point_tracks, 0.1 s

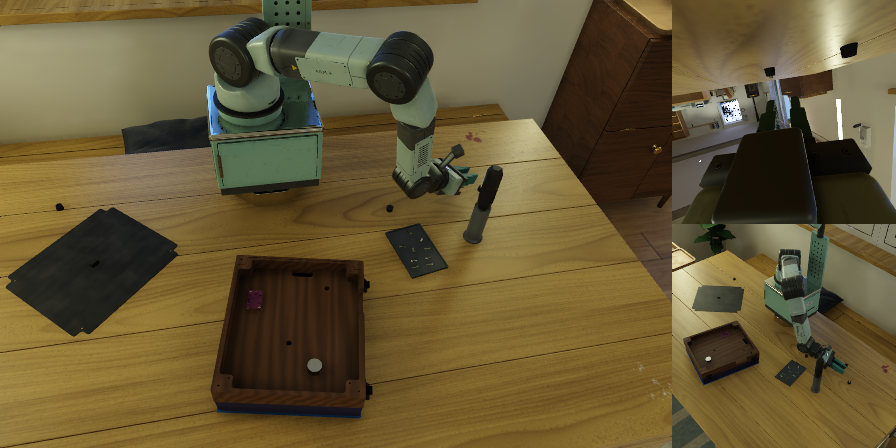R 344 -127 1384, 74 -9 66, -56 -62 55, 20. Camera 973, 5 -68 -73
0: (438.7, 176.0, 1.305)
1: (472.4, 178.8, 1.373)
2: (461.6, 170.0, 1.395)

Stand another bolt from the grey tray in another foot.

0: (421.1, 169.4, 1.282)
1: (451.8, 179.9, 1.360)
2: (441.6, 171.3, 1.381)
